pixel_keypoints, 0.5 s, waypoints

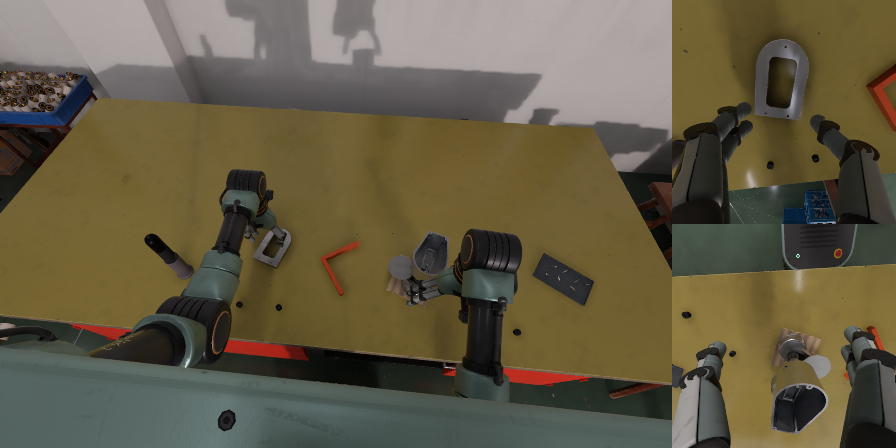R 243 171 673, 0 54 84, -100 -8 5, 126, tips 0 -75 146, 12 74 147, -12 74 147. L -197 42 859, 0 55 84, 95 26 -17, 66, tips 0 39 149, 12 -44 151, -12 -44 151. Base. Camera 849, 0 -54 -84

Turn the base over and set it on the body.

R625581500639616500574607500 L427486559455529546416507560t500526496i500480496m500480496 B500500500
